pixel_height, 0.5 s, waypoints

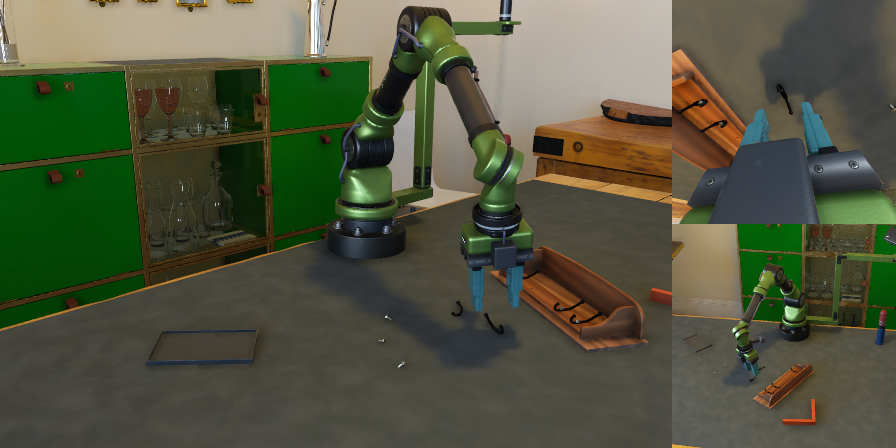R 242 392 908, 9 98 17, -99 10 -5, 45. Camera 443, 0 29 96, 100 0 0

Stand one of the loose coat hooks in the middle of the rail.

R502312035480474507503
